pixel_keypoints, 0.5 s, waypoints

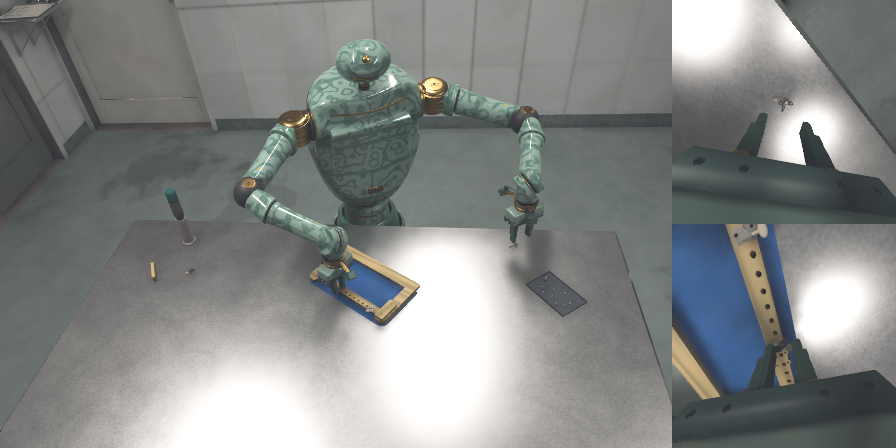R 8 196 1656, 9 72 69, -66 56 -49, 24. L 586 36 1702, 12 73 67, 91 -35 22, 46. Base. Camera 1282, -11 -74 -66

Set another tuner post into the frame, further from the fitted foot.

R498555500504590497500597504 L687473500 B500500500
